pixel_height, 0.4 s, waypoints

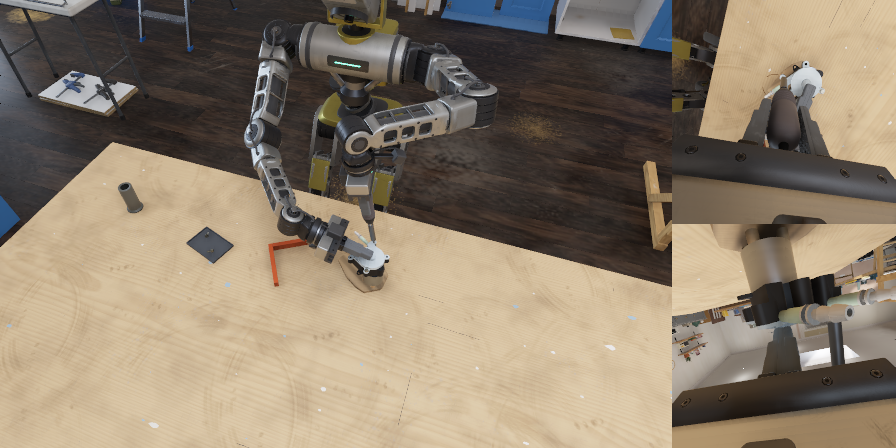R 73 889 654, 91 26 -31, 32 0 95, 0. L 68 759 703, 17 98 3, -17 5 -98, 32. Base. Camera 1002, 0 76 65, 100 1 0

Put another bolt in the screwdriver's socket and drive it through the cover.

R366255107500500500500 L365204239500500500490
